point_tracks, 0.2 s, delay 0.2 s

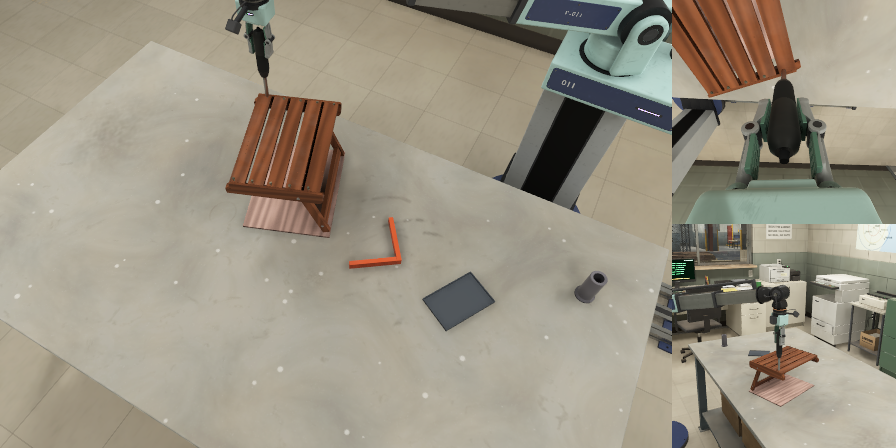R -181 -423 1275, -1 55 83, -92 -33 21, 30. Base. Camera 1177, 0 -55 -83
0: (253.9, 2.2, 1.175)
1: (269.1, 49.8, 1.270)
2: (250.7, 44.3, 1.280)
base: (0.000, 0.000, 0.000)

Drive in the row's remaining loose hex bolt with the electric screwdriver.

0: (253.9, 4.3, 1.179)
1: (267.3, 50.9, 1.275)
2: (252.8, 46.7, 1.283)
